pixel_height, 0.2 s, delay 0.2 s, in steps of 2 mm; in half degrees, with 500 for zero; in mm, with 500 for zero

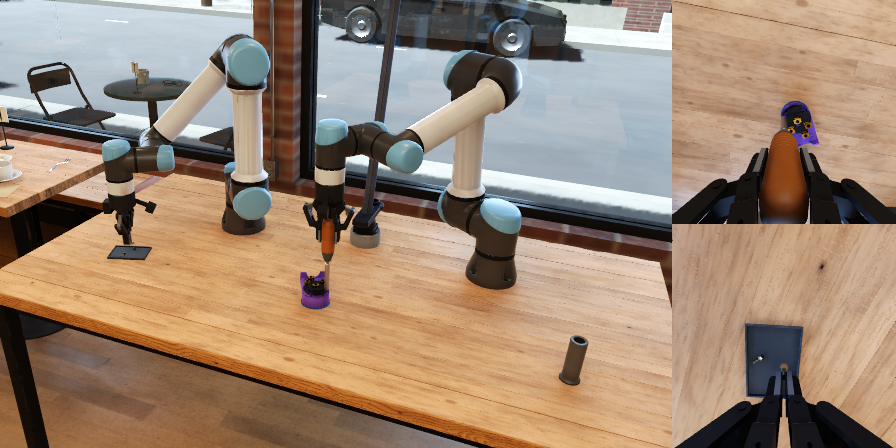R -601 836 1609, 0 100 0, 5 0 -100, 3. L 8 687 1378, 1 100 1, -98 1 18, 35. Camera 1664, 2 43 90, 100 -4 0

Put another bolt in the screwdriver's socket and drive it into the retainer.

R126236414500500500497 L328234486500500502490
